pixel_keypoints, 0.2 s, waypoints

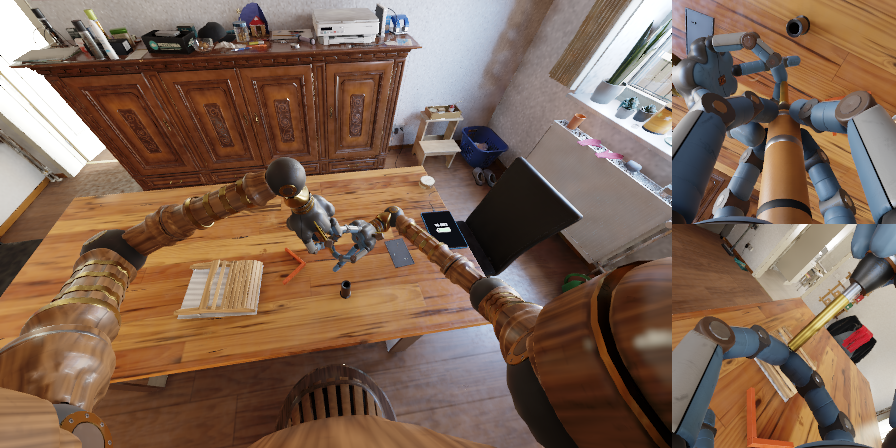R -14 104 830, -83 47 -29, -55 -66 52, 0, tips 0 -7 163, 131 0 168, 1 7 163, -131 0 169. L -39 43 729, 23 50 84, -23 86 -45, 23, tips 0 21 178, 21 0 178, 0 -22 178, -22 0 178. Base. Camera 991, 0 -61 -79

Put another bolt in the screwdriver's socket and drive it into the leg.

R521517496496545496493539496t500503498i500500500m499497498r501500501 L474489499485525504487513495t498479487i472498482m502531481r530502481 B500500500
